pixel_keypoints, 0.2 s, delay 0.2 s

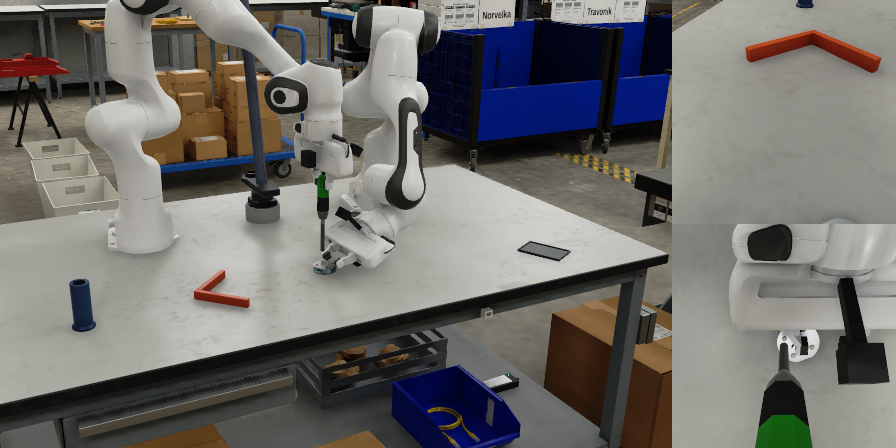R -31 -100 1842, -1 94 34, 56 29 -78, 27. L -5 84 1865, -77 53 -36, -57 -30 77, 40. Camera 749, 1 -94 -34

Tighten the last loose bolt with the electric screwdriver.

R486368501484440495489443507 L534514502491548501503559504
